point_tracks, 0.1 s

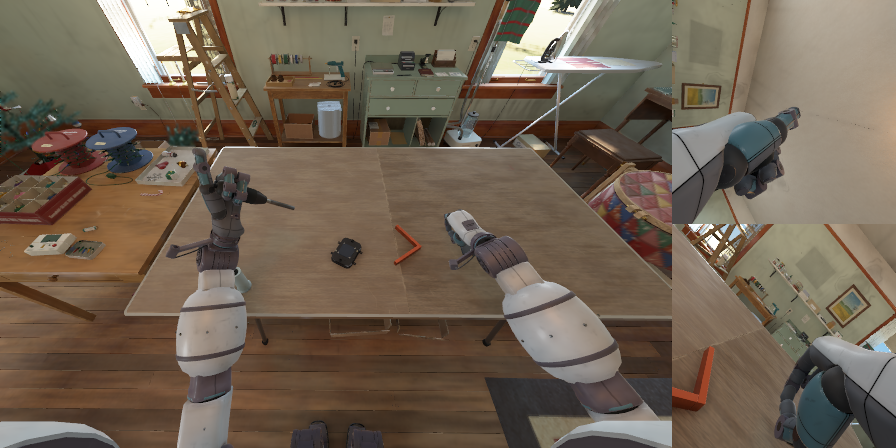R 406 27 794, 20 23 95, -16 -95 27, 0, tips 24 51 132, 28 67 135, 9 56 78. L -180 -83 425, 64 -23 -73, 4 96 -26, 0, tips 87 -116 98, 31 -46 91, 7 -42 81. Base. Head 0 50. Camera 1491, 0 -64 -77
0: (461.0, 222.8, 0.679)
1: (450.5, 233.4, 0.791)
2: (448.8, 228.0, 0.796)
3: (0.024, 0.051, 0.132)
4: (0.028, 0.067, 0.135)
5: (0.009, 0.056, 0.078)
10: (222.8, 198.9, 0.513)
11: (239.6, 184.2, 0.422)
12: (240.3, 174.6, 0.428)
13: (0.087, -0.116, 0.098)
14: (0.031, -0.046, 0.091)
15: (0.007, -0.042, 0.081)
base: (0.000, 0.000, 0.000)
head: (0.000, 0.874)

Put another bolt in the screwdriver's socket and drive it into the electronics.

0: (447.7, 225.2, 0.664)
1: (441.1, 232.2, 0.777)
2: (438.9, 226.8, 0.781)
3: (0.025, 0.053, 0.131)
4: (0.029, 0.064, 0.133)
10: (222.6, 198.6, 0.512)
11: (239.6, 184.1, 0.422)
12: (240.3, 174.4, 0.427)
13: (0.083, -0.118, 0.098)
14: (0.032, -0.047, 0.087)
15: (0.007, -0.044, 0.077)
head: (0.002, 0.876)
